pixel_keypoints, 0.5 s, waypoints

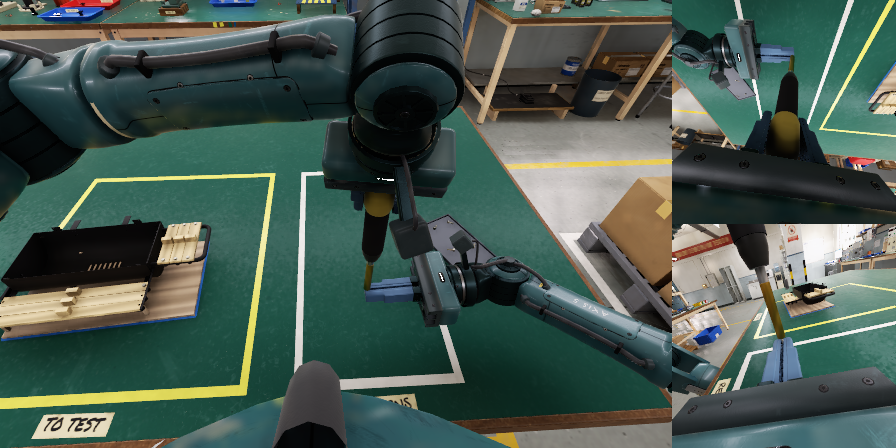R 58 109 517, -100 10 3, -5 -70 71, 2. L 50 -27 386, 5 32 95, -99 -9 8, 35. Base. Camera 522, 0 -71 -71

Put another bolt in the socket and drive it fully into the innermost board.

R614582479538606502537593495 L552381496533462494550464501 B500500500
